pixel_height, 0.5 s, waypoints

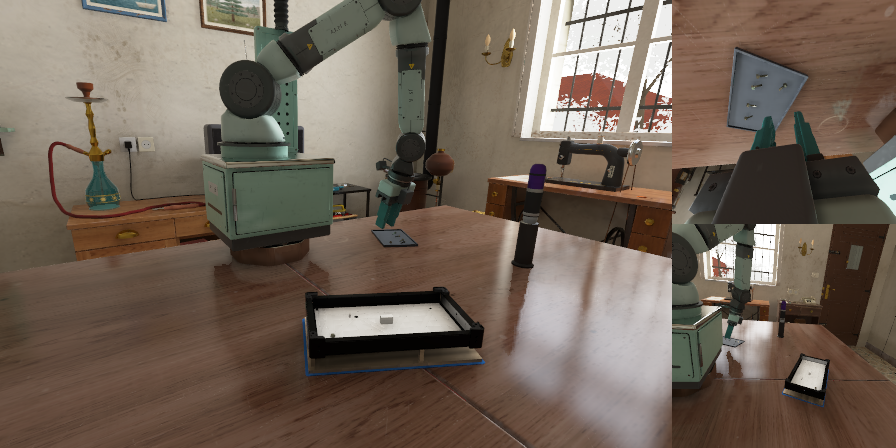R 143 251 944, -20 95 23, -76 0 -65, 30. Camera 307, 0 27 96, 100 -2 0

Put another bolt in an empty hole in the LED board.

R393222055520435531500
